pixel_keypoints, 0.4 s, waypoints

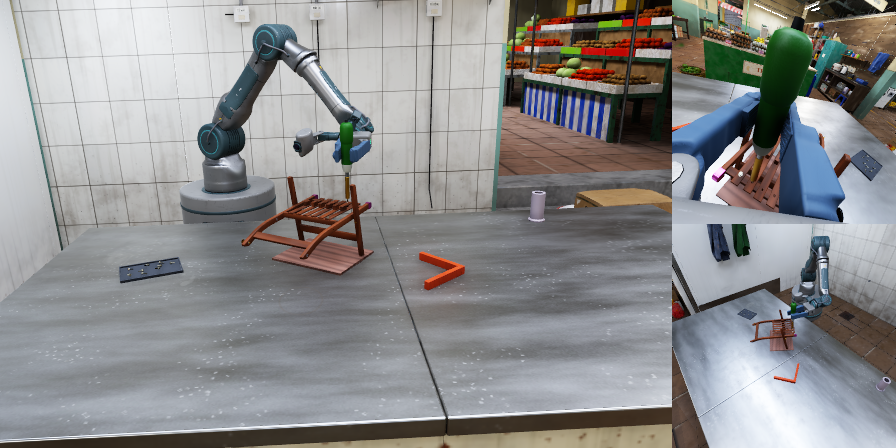R 10 -174 1366, -21 41 -89, -98 -5 21, 25. Base. Camera 534, -3 -95 -32

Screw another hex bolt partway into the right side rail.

R512378501507398503499398499
